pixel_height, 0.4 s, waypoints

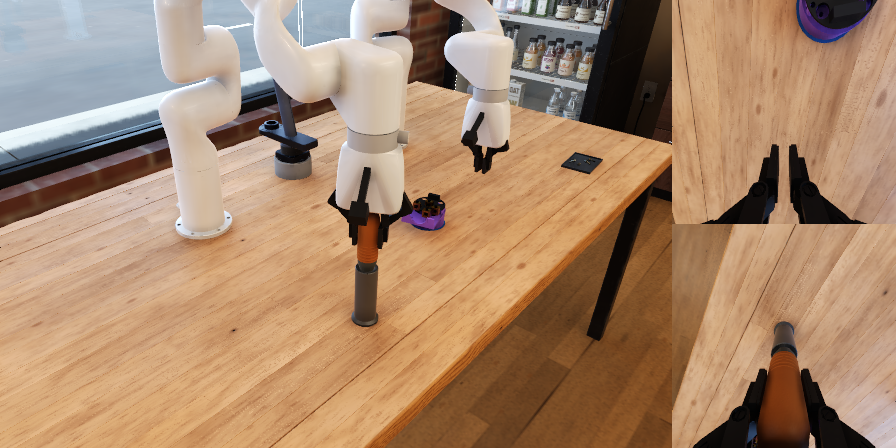R 54 463 754, 0 100 0, -97 0 23, 34. L 349 540 1191, 2 100 -6, -81 6 59, 10. Camera 645, 0 51 86, 100 0 0

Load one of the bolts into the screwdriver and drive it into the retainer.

R368229182500500500466 L498157103496440503500
